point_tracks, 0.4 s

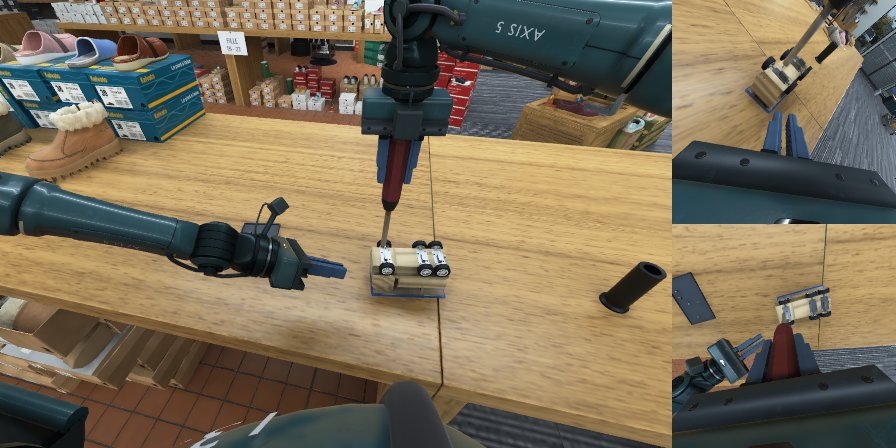R 91 -78 441, 0 75 67, 100 4 -5, 29. L 2 83 511, 88 23 42, 35 28 -89, 7. Base. Head 13 42. Camera 505, 0 -74 -67
0: (405.7, 92.0, 0.362)
1: (377.4, 172.7, 0.442)
2: (409.1, 173.6, 0.440)
10: (271.7, 256.9, 0.461)
11: (339.0, 272.4, 0.499)
12: (333.5, 266.0, 0.524)
base: (0.000, 0.000, 0.000)
head: (0.220, 0.734)

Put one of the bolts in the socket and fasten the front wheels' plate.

0: (403.8, 98.8, 0.371)
1: (385.5, 176.9, 0.452)
2: (398.3, 177.1, 0.451)
10: (257.9, 247.5, 0.449)
11: (320.2, 257.1, 0.520)
12: (310.3, 257.9, 0.539)
head: (0.219, 0.734)
